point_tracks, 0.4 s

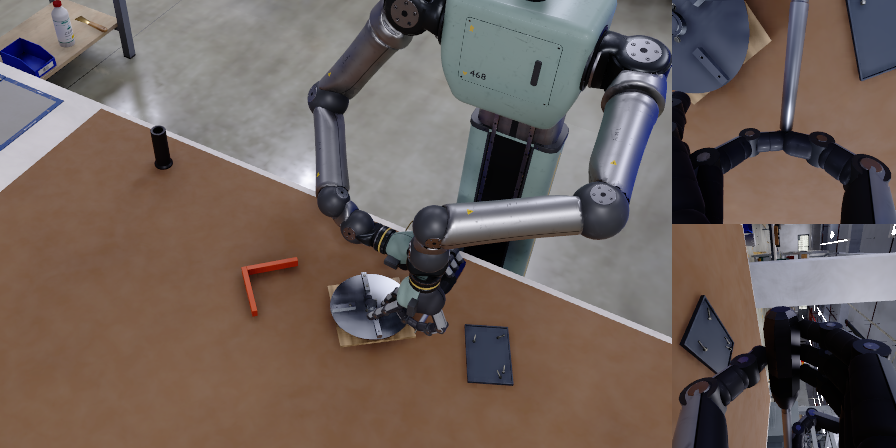R 244 101 1751, 84 41 -36, 3 -69 -72, 23, tips 0 -21 145, 23 20 146, 0 19 146, -23 18 147. L 163 210 1650, -2 69 73, 86 38 -33, 0, tips 0 7 128, 23 -84 142, 0 -5 130, -23 -93 138. Base. Camera 1477, 2 -68 -73
0: (400.3, 247.0, 1.794)
1: (447.9, 276.8, 1.767)
2: (450.5, 263.8, 1.736)
3: (0.000, -0.021, 0.145)
4: (0.023, 0.020, 0.146)
5: (0.000, 0.019, 0.146)
6: (-0.023, 0.018, 0.147)
10: (421.9, 289.6, 1.563)
11: (420.3, 329.1, 1.647)
12: (411.4, 324.9, 1.654)
13: (0.000, 0.007, 0.128)
14: (0.023, -0.084, 0.142)
15: (0.000, -0.005, 0.130)
16: (-0.023, -0.093, 0.138)
base: (0.000, 0.000, 0.000)

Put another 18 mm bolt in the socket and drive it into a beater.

0: (399.8, 247.1, 1.792)
1: (447.8, 274.9, 1.759)
2: (449.5, 266.4, 1.740)
3: (0.000, 0.005, 0.134)
4: (0.023, 0.003, 0.140)
5: (0.000, 0.005, 0.141)
6: (-0.023, 0.004, 0.142)
10: (422.2, 289.0, 1.564)
11: (420.7, 328.4, 1.648)
12: (411.8, 324.2, 1.655)
13: (0.000, 0.006, 0.127)
14: (0.023, -0.088, 0.140)
15: (0.000, -0.002, 0.129)
16: (-0.023, -0.094, 0.136)
